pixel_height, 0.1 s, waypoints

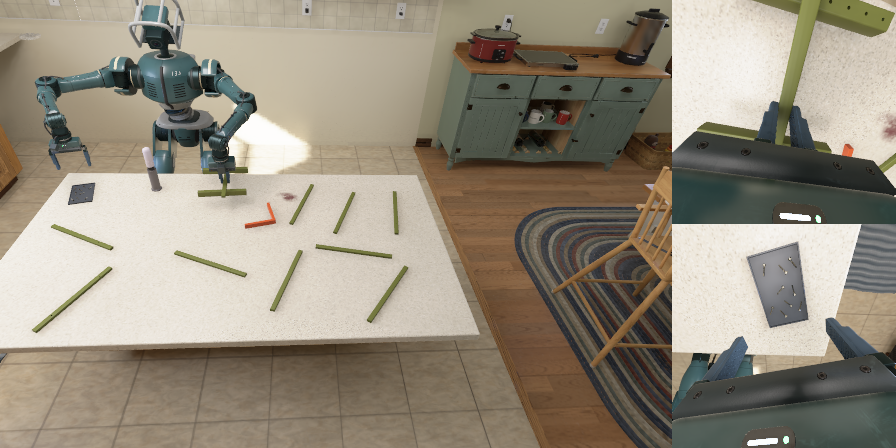R -1101 1018 1562, 0 100 -1, -94 0 -33, 110. L -443 1058 1550, -1 99 16, 99 -1 13, 17. Base. Camera 1150, 3 64 77, 100 -5 0

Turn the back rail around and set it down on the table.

R073164133500500500500 L226188045502507501483
